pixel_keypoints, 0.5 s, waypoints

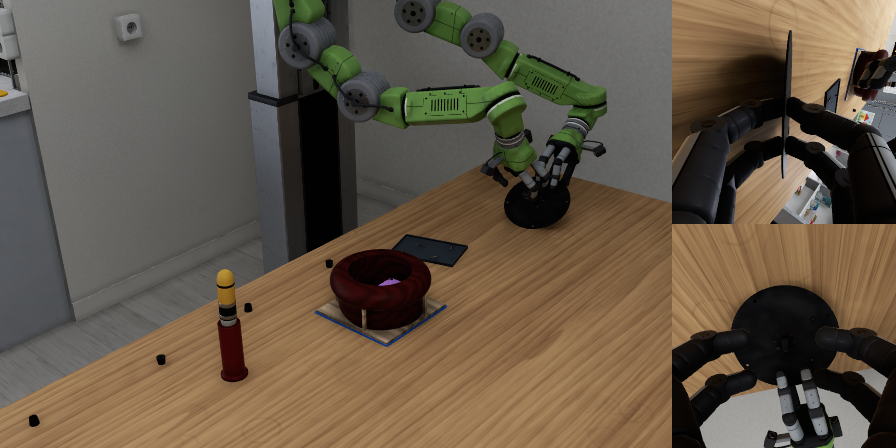R 415 -84 1936, 30 64 71, -61 -44 66, 45, tips 18 -31 131, 18 31 131, -18 30 131, -18 -30 131. L 495 -91 2024, -48 82 -31, -39 -52 -76, 0, tips 18 7 144, 18 -5 143, -18 -5 142, -18 7 143. Base. Camera 883, -4 -90 -43

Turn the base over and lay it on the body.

R680384504698448505678432502t500500500i500500500m500500500r500500500 L729382503708438502710445502t500487493i500521488m500524484r500479489 B500500500
